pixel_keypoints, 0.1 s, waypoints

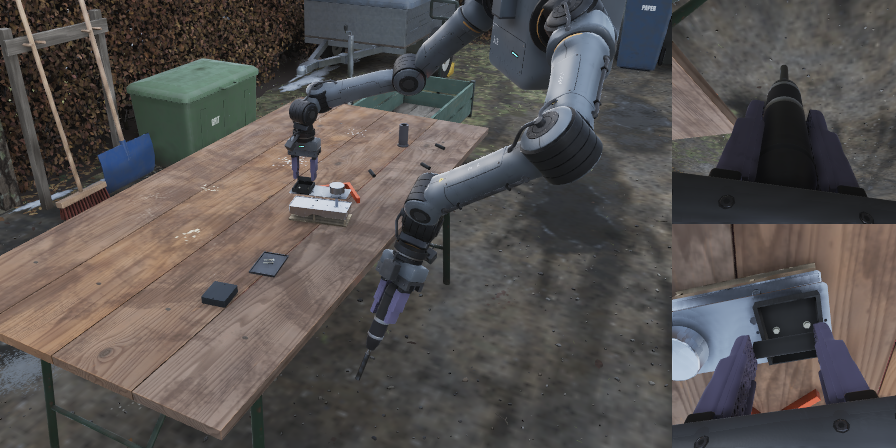R -99 -156 1990, 0 88 48, -97 -13 23, 48. L 100 183 1290, -35 91 22, 58 40 -71, 33. Base. Camera 975, 0 -88 -48

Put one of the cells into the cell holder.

R465374499475428500458425499 L569552499550633509544626490
